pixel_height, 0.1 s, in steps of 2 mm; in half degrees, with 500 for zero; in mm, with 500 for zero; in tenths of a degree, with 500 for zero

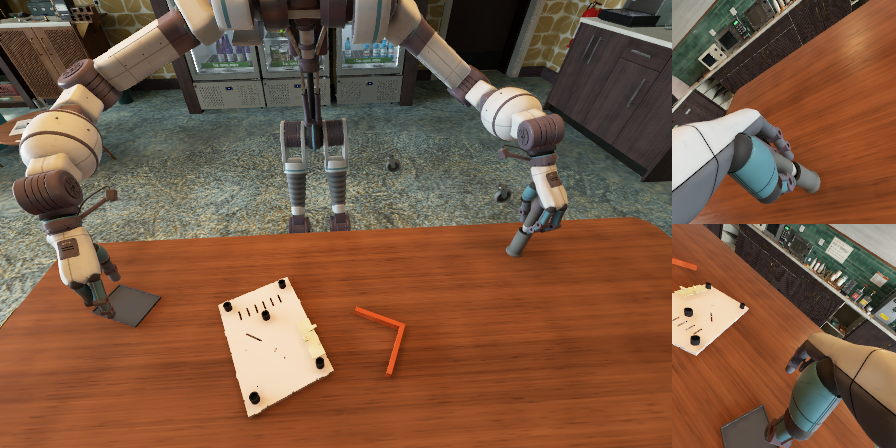R -537 593 408, 2 100 0, 39 -1 -92, 60, tips 21 3 153, 22 113 154, 8 54 93. L 554 602 641, 4 100 6, -31 -5 95, 18, tips 22 -37 153, 35 -76 155, 7 -73 153. Base. Camera 1487, -1 68 73, 100 2 0

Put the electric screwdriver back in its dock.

R110292447500500500501t500500500i500501500m500500500 L530222443500500500485t503466487i495519492m500514493 B500500500
